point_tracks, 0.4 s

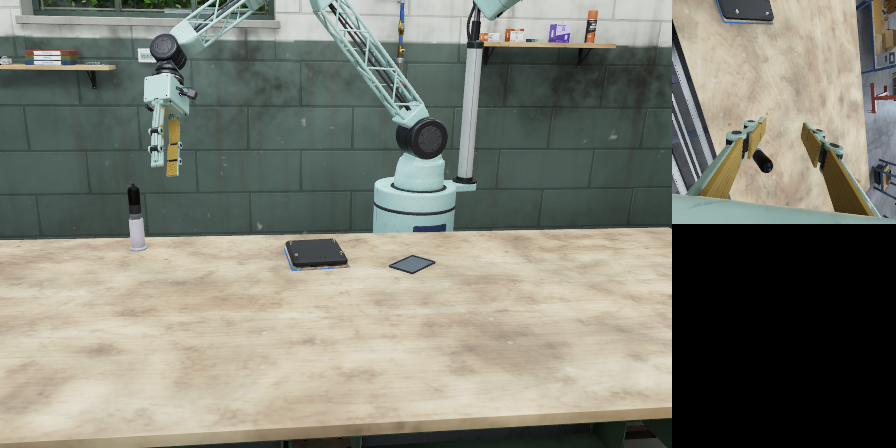R -471 -167 1633, 4 97 -25, -23 -23 -95, 70. Base. Camera 580, 2 -96 -29
0: (165.5, 122.1, 1.663)
1: (172.4, 167.6, 1.676)
2: (155.9, 156.8, 1.591)
base: (0.000, 0.000, 0.000)

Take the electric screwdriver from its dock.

0: (141.0, 120.5, 1.635)
1: (151.2, 164.8, 1.685)
2: (135.5, 163.2, 1.596)
